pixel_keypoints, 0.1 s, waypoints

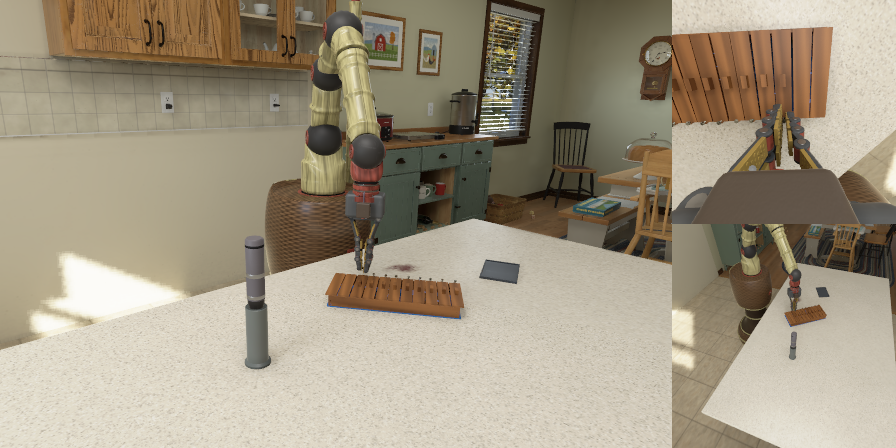R 70 99 1175, -2 96 27, -98 -6 17, 4. Base. Camera 474, 2 -96 -27

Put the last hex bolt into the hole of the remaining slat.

R529489499530558502524557501 B500500500
